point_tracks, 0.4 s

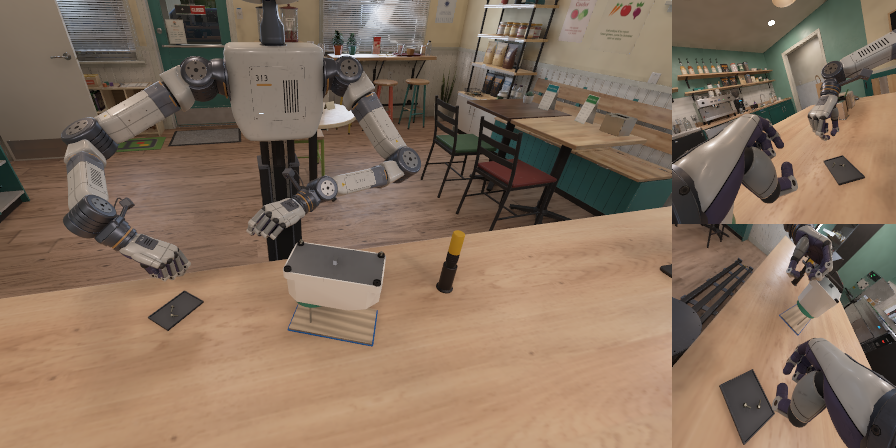R -407 134 820, 4 84 54, 100 -6 2, 6, tips 17 32 106, 18 62 108, 6 44 74, -10 40 66, -21 39 59. L -208 32 845, -65 75 12, 29 10 95, 12, tips 18 -28 107, 17 -66 108, 6 -44 74, -10 -40 66, -21 -39 60. Base. Camera 687, 2 -84 -55
0: (154.4, 237.5, 0.755)
1: (165.2, 277.4, 0.820)
2: (175.7, 276.8, 0.821)
3: (0.017, 0.032, 0.106)
4: (0.018, 0.062, 0.108)
5: (0.006, 0.044, 0.074)
6: (-0.010, 0.040, 0.066)
7: (-0.021, 0.039, 0.059)
10: (283.0, 200.0, 0.830)
11: (256.5, 236.1, 0.860)
12: (249.8, 235.4, 0.829)
13: (0.018, -0.028, 0.107)
14: (0.017, -0.066, 0.108)
15: (0.006, -0.044, 0.074)
16: (-0.010, -0.040, 0.066)
17: (-0.021, -0.039, 0.060)
base: (0.000, 0.000, 0.000)

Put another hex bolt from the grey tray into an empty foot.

0: (153.9, 261.8, 0.791)
1: (161.6, 298.5, 0.854)
2: (172.0, 297.7, 0.857)
5: (0.006, 0.044, 0.075)
6: (-0.010, 0.040, 0.065)
7: (-0.021, 0.039, 0.060)
10: (283.3, 200.0, 0.829)
11: (256.8, 236.1, 0.860)
12: (250.1, 235.3, 0.829)
13: (0.018, -0.028, 0.106)
15: (0.006, -0.043, 0.073)
16: (-0.010, -0.040, 0.065)
17: (-0.021, -0.039, 0.059)
